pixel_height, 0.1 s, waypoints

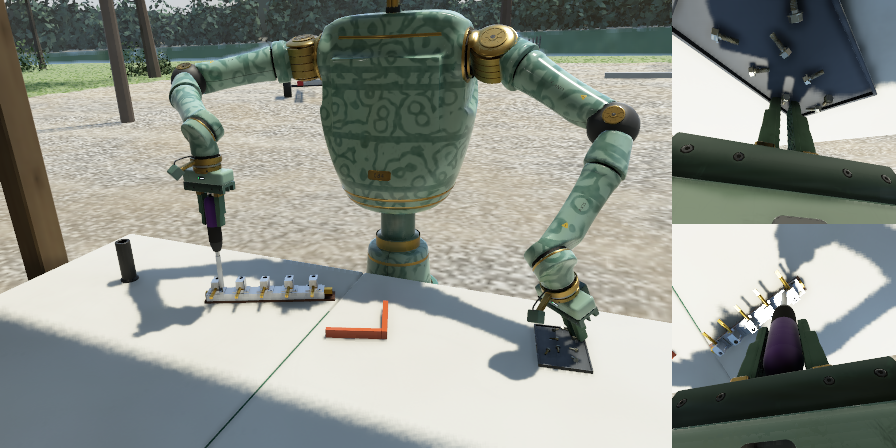R -303 402 1124, -1 100 -2, -90 0 43, 32. L 471 599 905, 43 89 16, -36 0 93, 10. Base. Camera 618, -1 35 94, 100 4 0

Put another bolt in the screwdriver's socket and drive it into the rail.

R213219216500500500468 L577332018500499501501 B500500500
